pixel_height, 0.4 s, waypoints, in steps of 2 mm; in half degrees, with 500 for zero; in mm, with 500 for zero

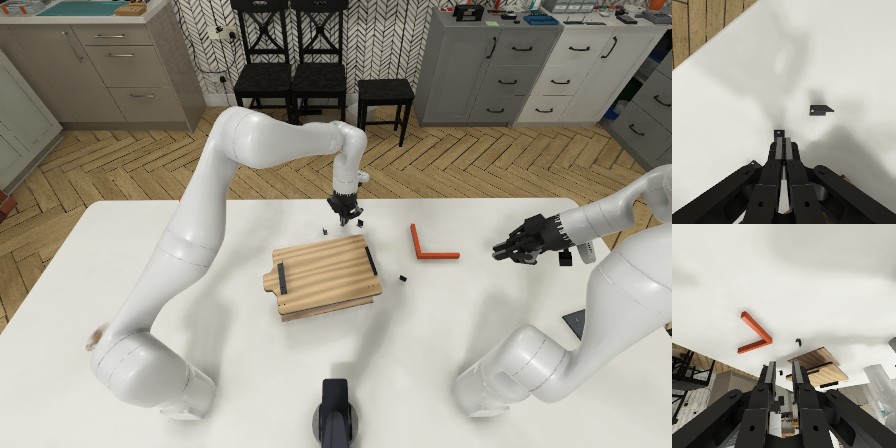R 421 633 432, -56 81 17, -40 -9 -91, 18. L 28 772 659, 0 100 0, 85 0 -52, 1. Camera 1581, 0 77 63, 100 0 0

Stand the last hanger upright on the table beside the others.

R547264470491503474496 L343219399500500500499
